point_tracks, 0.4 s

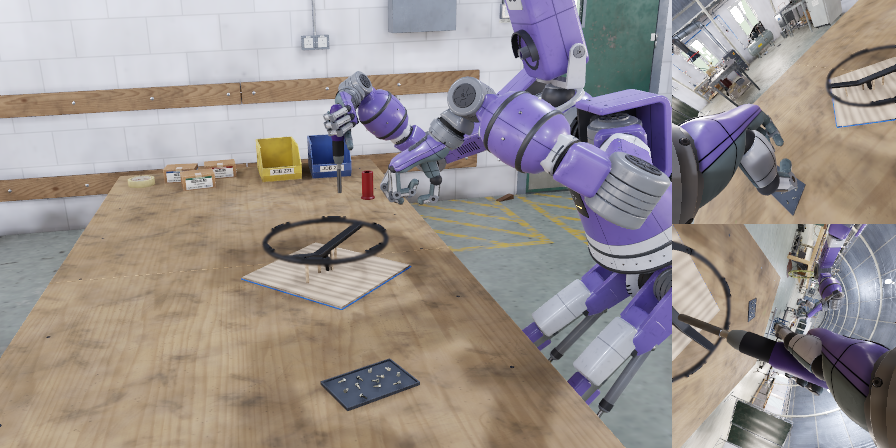R -38 -222 1605, -78 51 -37, 55 26 -80, 0, tips 65 96 79, 21 45 90, 5 38 82, -11 33 72. L 138 -32 1213, 4 95 32, 99 1 -15, 13, tips 17 -27 106, 18 -67 108, 6 -44 74, -10 -40 66. Base. Camera 646, -4 -95 -32
0: (357.1, 109.7, 1.648)
1: (317.2, 131.2, 1.613)
2: (321.6, 132.5, 1.597)
3: (0.065, 0.096, 0.079)
4: (0.021, 0.045, 0.090)
5: (0.005, 0.038, 0.082)
6: (-0.011, 0.033, 0.072)
10: (410.1, 141.1, 1.174)
11: (419.1, 205.5, 1.210)
12: (401.2, 205.3, 1.215)
13: (0.017, -0.027, 0.106)
14: (0.018, -0.067, 0.108)
15: (0.006, -0.044, 0.074)
16: (-0.010, -0.040, 0.066)
base: (0.000, 0.000, 0.000)

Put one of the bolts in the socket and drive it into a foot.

0: (357.4, 109.1, 1.647)
1: (317.6, 130.9, 1.612)
2: (321.9, 132.1, 1.596)
3: (0.064, 0.096, 0.080)
4: (0.021, 0.043, 0.083)
5: (0.005, 0.039, 0.074)
6: (-0.011, 0.034, 0.066)
10: (410.5, 141.1, 1.174)
11: (419.6, 205.5, 1.210)
12: (401.5, 205.3, 1.215)
base: (0.005, 0.056, 0.000)
